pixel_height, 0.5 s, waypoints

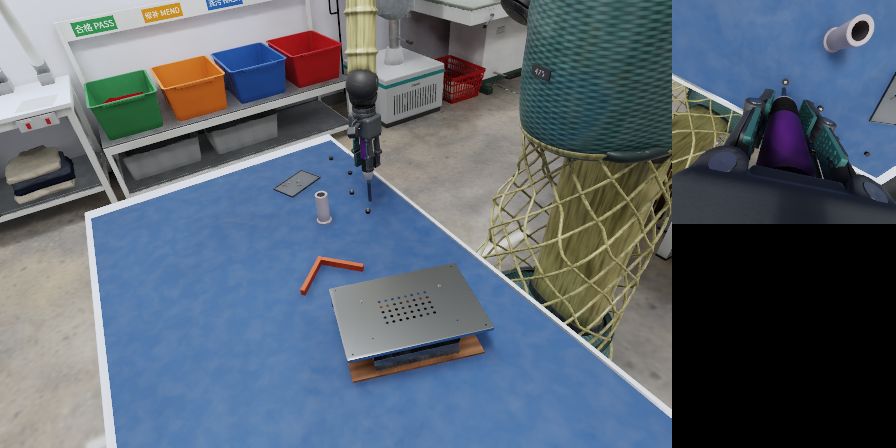R 33 646 1117, 1 100 0, -68 1 74, 34. Base. Camera 831, -6 61 79, 100 9 0

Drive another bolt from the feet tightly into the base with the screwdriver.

R365167165500500502490 B500500500
